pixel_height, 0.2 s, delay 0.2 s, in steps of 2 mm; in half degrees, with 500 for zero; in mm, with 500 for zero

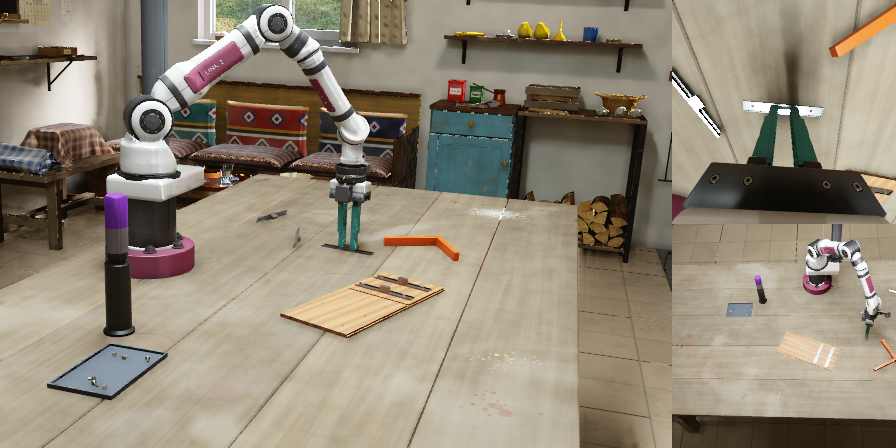R 46 465 1664, 0 100 0, 89 0 -46, 17. Camera 1242, 1 25 97, 100 -4 0

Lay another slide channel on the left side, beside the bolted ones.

R348232401500500500483
